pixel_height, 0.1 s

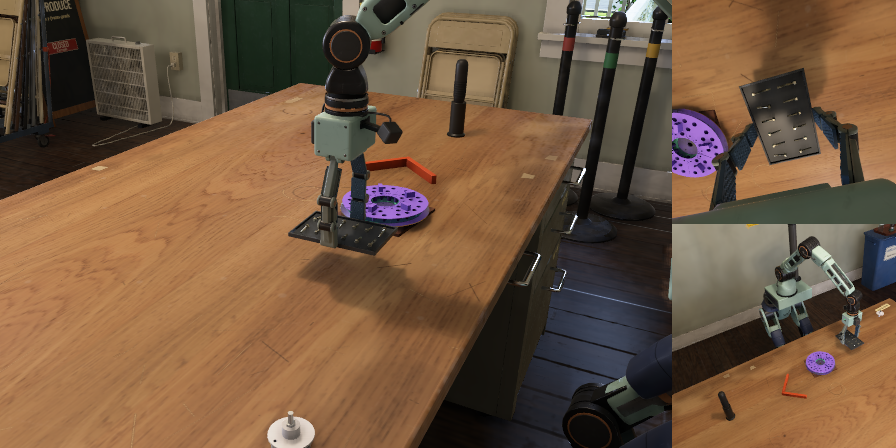R 16 429 920, -1 100 0, -43 0 -90, 95. Base. Camera 509, 0 42 91, 100 -1 0

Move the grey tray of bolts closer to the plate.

R356225072500494499491 B500500500
